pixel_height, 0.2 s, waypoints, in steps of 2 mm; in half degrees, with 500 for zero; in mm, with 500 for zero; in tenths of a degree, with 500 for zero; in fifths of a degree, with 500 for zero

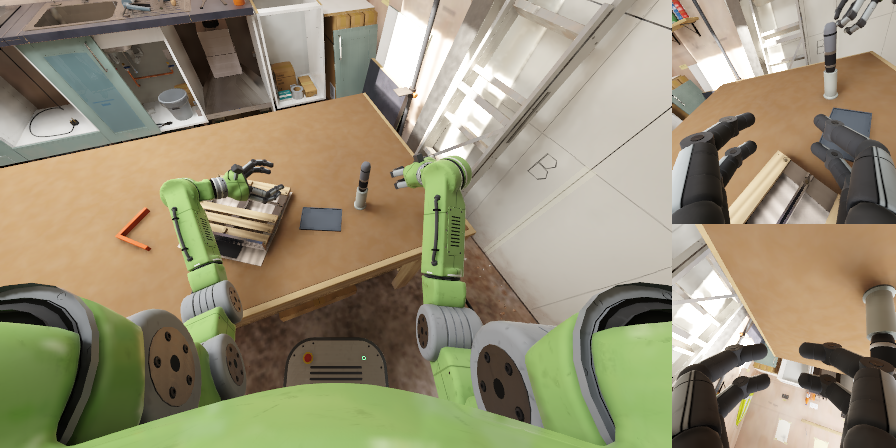R 232 532 529, 0 67 74, -92 29 -26, 30, tips 18 -23 131, 18 23 131, -18 23 131, -18 -23 131. L -201 555 515, 77 36 53, 45 29 -84, 65, tips 19 41 147, 18 -40 147, -18 -41 147, -18 41 146. Base. Head 0 58. Camera 1469, 0 85 53, 100 0 0

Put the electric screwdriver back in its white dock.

R409170469i500500500m500500500r500500500 L257183456500501513501t500500500i500500500m500500500r500500500
